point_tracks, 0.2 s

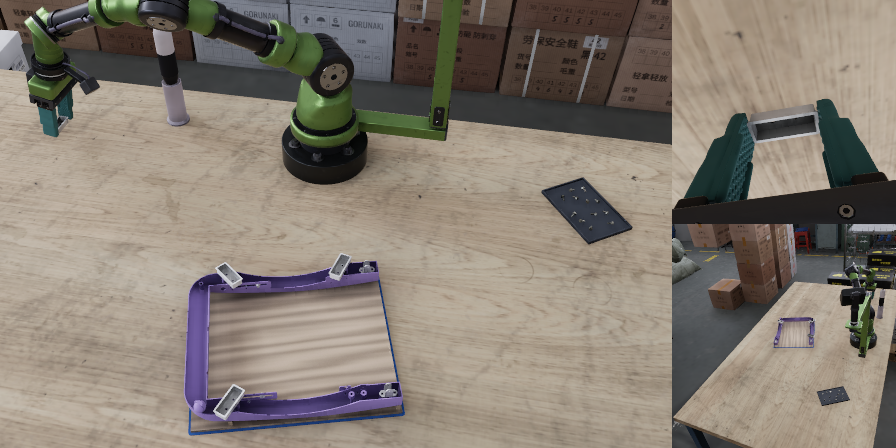R -557 -207 1479, -18 66 73, -24 69 -68, 49. Camera 961, 0 -70 -71
0: (50.9, 71.6, 1.391)
1: (65.6, 110.0, 1.503)
2: (48.5, 130.4, 1.456)

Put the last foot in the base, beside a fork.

0: (51.8, 65.1, 1.346)
1: (65.5, 106.9, 1.453)
2: (51.4, 124.9, 1.413)
